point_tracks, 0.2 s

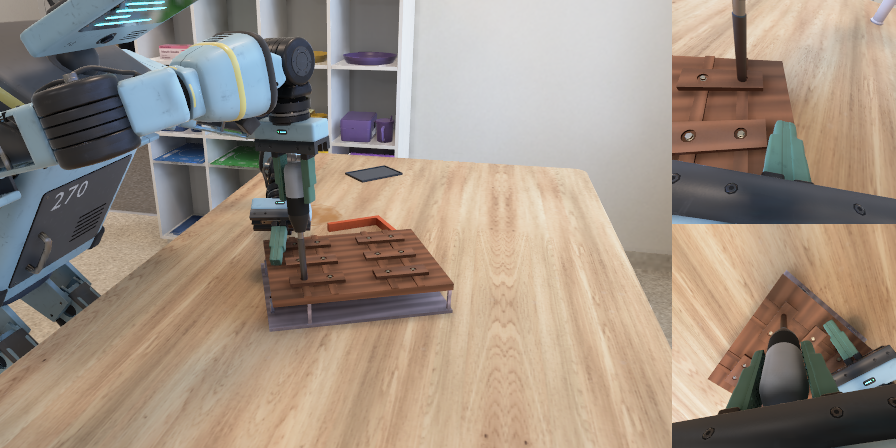R -63 -49 934, 7 93 35, -88 -11 47, 37. L -110 61 1053, -4 82 -57, -100 1 9, 0. Base. Camera 1286, -1 -93 -38
0: (288.7, 119.1, 0.892)
1: (310.9, 194.3, 0.921)
2: (281.5, 191.2, 0.948)
10: (281.5, 203.6, 1.121)
11: (269.8, 256.4, 1.054)
12: (280.5, 256.4, 1.052)
base: (0.000, 0.000, 0.000)

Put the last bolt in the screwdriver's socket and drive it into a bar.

0: (292.2, 121.2, 0.888)
1: (312.8, 196.2, 0.918)
2: (288.6, 194.0, 0.941)
10: (283.0, 214.7, 1.127)
11: (271.0, 269.7, 1.066)
12: (281.7, 270.0, 1.065)
